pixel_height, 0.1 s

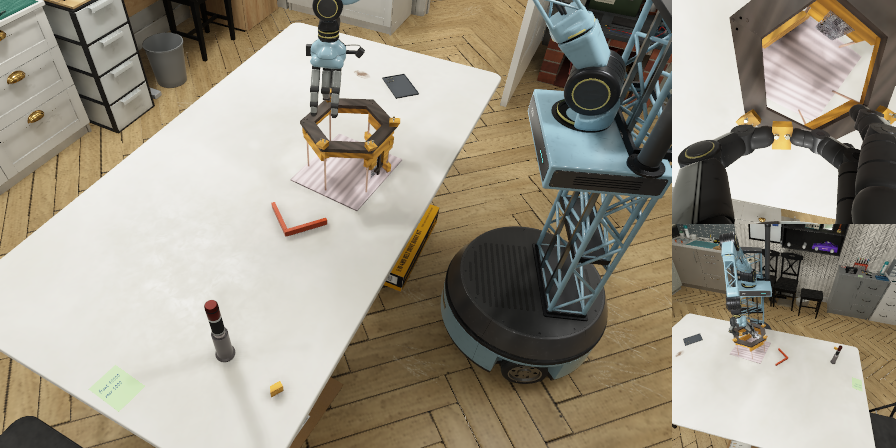R -21 905 1378, -1 100 -5, -13 -5 -99, 16, tips 0 -23 158, 30 94 176, 0 16 160, -30 94 176. Base. Camera 1154, 0 73 68, 100 0 0

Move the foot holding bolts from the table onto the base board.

R315099244500496500485t500504499i500501500m500494497r500500500 B500500500
